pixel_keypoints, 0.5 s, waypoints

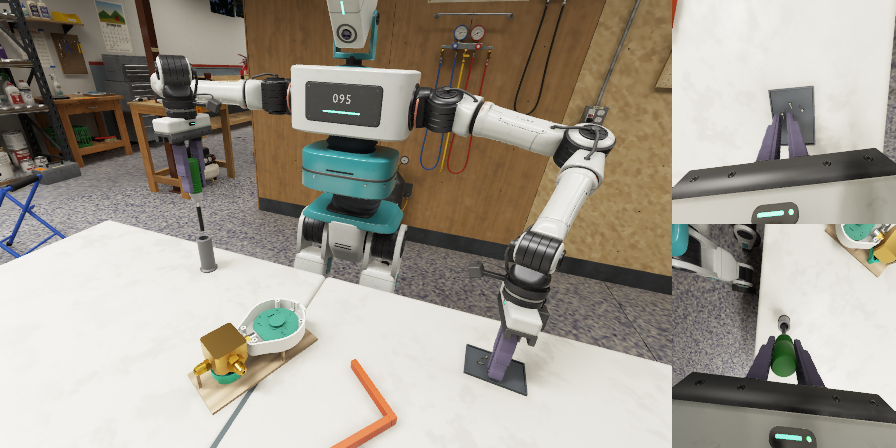R -357 -98 787, -4 89 46, -34 42 -84, 34. L 317 287 618, -9 93 36, 37 -31 88, 11. Base. Camera 540, 4 -89 -45

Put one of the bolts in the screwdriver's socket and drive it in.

R350369499361439482356442518 L680649476661708494662727496 B500500500
